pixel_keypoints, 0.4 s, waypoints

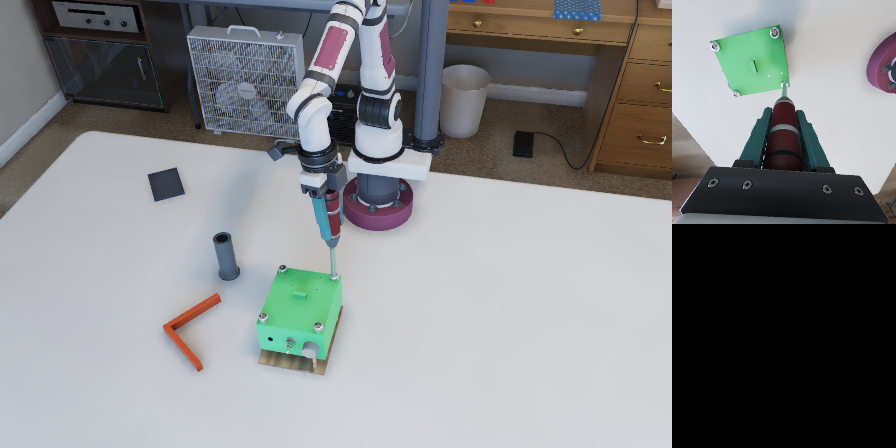R -7 3 1149, 14 77 62, 49 -60 63, 34. Camera 1787, -3 -73 -68

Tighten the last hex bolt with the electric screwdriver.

R483409491488502494499480489
